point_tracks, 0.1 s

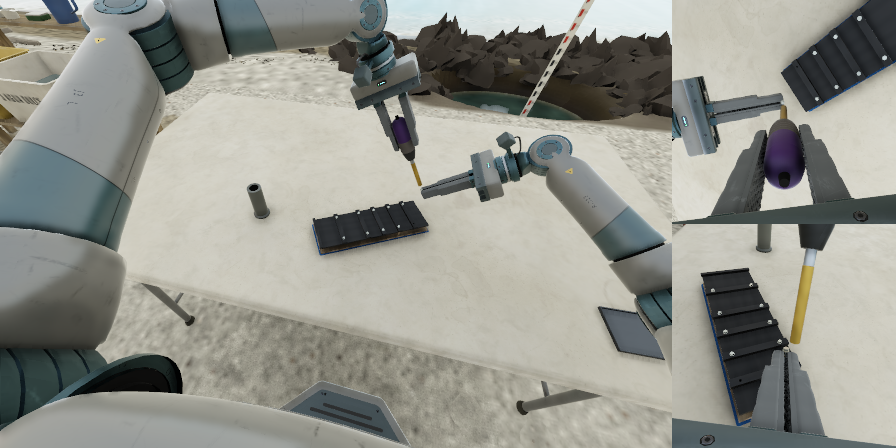R 242 -85 688, -80 23 56, 23 -74 63, 2. L 162 -192 601, 46 63 63, -86 14 49, 33. Base. Head 14 50. Camera 1339, 0 -64 -77
0: (475.2, 176.6, 0.621)
1: (425.7, 194.1, 0.681)
2: (425.7, 188.5, 0.695)
10: (387.4, 92.0, 0.526)
11: (393.4, 144.0, 0.614)
12: (416.0, 137.2, 0.588)
base: (0.000, 0.000, 0.000)
head: (0.245, 0.873)

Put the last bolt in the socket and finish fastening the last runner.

0: (474.3, 174.0, 0.622)
1: (425.0, 191.8, 0.682)
2: (425.1, 186.0, 0.697)
10: (387.3, 91.7, 0.526)
11: (400.2, 141.7, 0.606)
12: (408.7, 139.1, 0.596)
head: (0.242, 0.874)
